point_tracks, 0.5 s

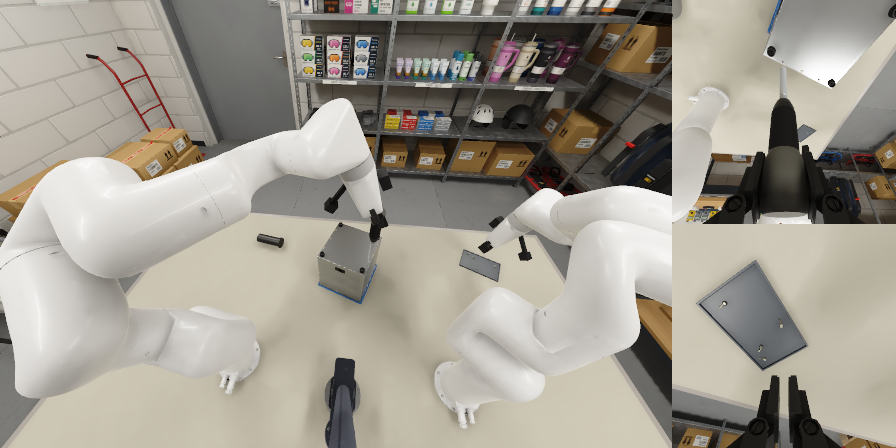R 577 86 856, -17 59 79, -89 26 -38, 8. L 106 -22 561, 42 61 67, -3 -73 68, 34. Camera 1568, 0 -68 -73
0: (510.6, 227.4, 0.761)
1: (488.3, 244.4, 0.861)
2: (483.7, 246.6, 0.850)
10: (360.8, 178.6, 0.480)
11: (375.7, 206.8, 0.579)
12: (379.1, 221.9, 0.543)

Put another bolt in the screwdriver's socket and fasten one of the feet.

0: (518.6, 238.3, 0.784)
1: (502.8, 253.4, 0.883)
2: (494.9, 251.9, 0.888)
10: (360.8, 178.3, 0.480)
11: (376.1, 208.5, 0.574)
12: (378.6, 219.7, 0.547)
